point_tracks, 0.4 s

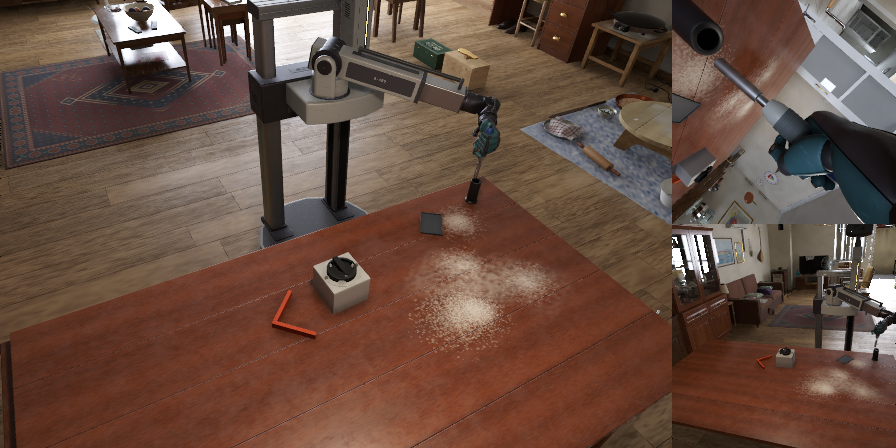R 477 -254 1688, -77 45 -44, 63 66 -42, 0, tips 35 65 101, 19 34 78, 5 29 74, -8 26 68, -20 28 65. Base. Camera 1919, 3 -75 -66
0: (495.6, 136.2, 1.741)
1: (471.5, 147.5, 1.692)
2: (475.8, 151.0, 1.684)
3: (0.035, 0.065, 0.101)
4: (0.019, 0.034, 0.078)
5: (0.005, 0.029, 0.074)
6: (-0.008, 0.026, 0.068)
7: (-0.020, 0.028, 0.065)
base: (0.000, 0.000, 0.000)

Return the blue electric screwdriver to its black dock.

0: (495.9, 139.5, 1.754)
1: (471.9, 151.0, 1.705)
2: (476.2, 154.4, 1.697)
3: (0.034, 0.067, 0.101)
4: (0.019, 0.033, 0.076)
6: (-0.008, 0.027, 0.068)
7: (-0.018, 0.029, 0.051)
